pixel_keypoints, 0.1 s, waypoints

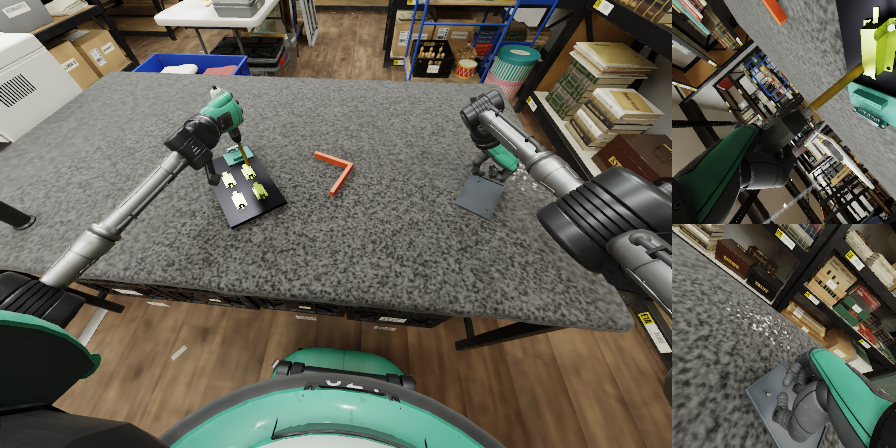R 418 -130 653, 1 56 83, 98 14 -11, 2, tips 18 35 106, 18 60 108, 6 43 74, -10 40 66, -22 39 59. L -304 -303 594, -56 -65 51, -82 41 -39, 0, tips 34 -64 103, 20 -40 66, 5 -39 66, -10 -35 61, -22 -33 58. Base. Camera 509, -1 -55 -83

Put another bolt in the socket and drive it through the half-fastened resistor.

R673375499640429500652430499i500500500m500500500r500500500l500500500 L397355507377325507385323507t500499499i501492492m500492494r499493494l499491489 B500499500
